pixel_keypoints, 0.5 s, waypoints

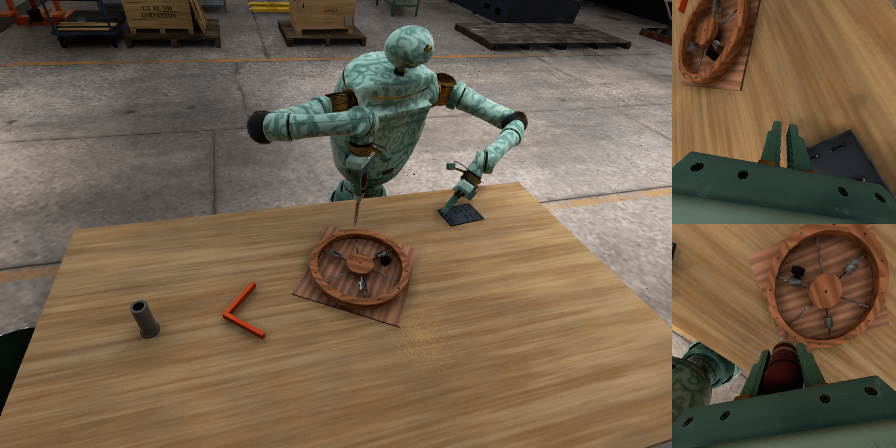R 75 -112 1111, 3 77 63, -44 58 -68, 35. L 391 -49 1302, -57 78 25, 25 -13 96, 9. Base. Camera 1631, 6 -74 -66

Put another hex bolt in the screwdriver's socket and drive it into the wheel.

R511396503514443499507455506 L632430499620471524614472527
